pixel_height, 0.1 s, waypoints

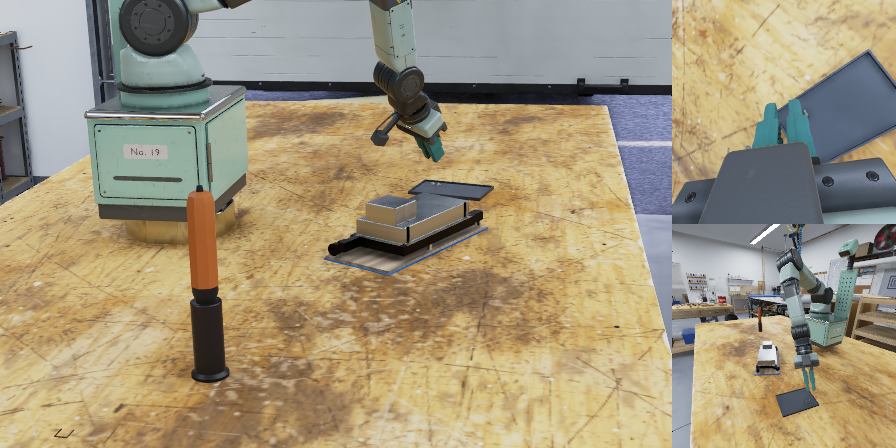R 185 497 2058, 34 77 54, 66 21 -72, 11. Camera 570, -1 30 95, 100 2 0

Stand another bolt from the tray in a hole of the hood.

R434153069496519519500
